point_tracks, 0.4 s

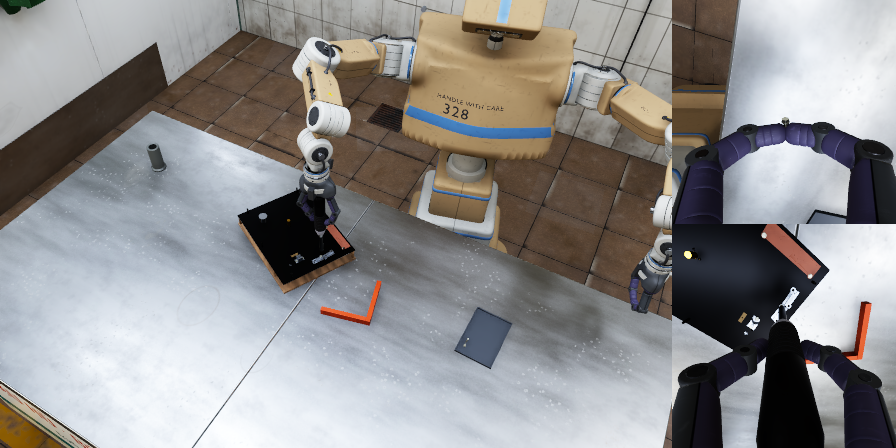R -41 -13 1442, 3 69 73, 92 27 -29, 22, tips 0 -19 145, 0 19 146. L 724 190 1388, 1 66 75, -20 74 -65, 0, tips 0 8 130, 0 -5 131. Base. Camera 1270, 0 -66 -75
0: (316.4, 182.9, 1.355)
1: (311.2, 215.6, 1.448)
2: (326.3, 220.0, 1.436)
3: (0.000, -0.019, 0.145)
4: (0.000, 0.019, 0.146)
10: (651.5, 271.2, 1.299)
11: (631.8, 303.9, 1.382)
12: (630.7, 297.1, 1.395)
13: (0.000, 0.008, 0.130)
14: (0.000, -0.005, 0.131)
base: (0.000, 0.000, 0.000)

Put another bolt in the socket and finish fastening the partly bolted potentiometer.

0: (316.3, 182.7, 1.355)
1: (313.8, 216.1, 1.446)
2: (323.5, 219.0, 1.438)
3: (0.000, 0.009, 0.131)
4: (0.000, -0.021, 0.121)
10: (635.7, 265.2, 1.305)
11: (619.9, 297.8, 1.389)
12: (613.4, 291.8, 1.400)
13: (0.000, 0.004, 0.127)
14: (0.000, 0.003, 0.126)
base: (0.000, 0.000, 0.001)
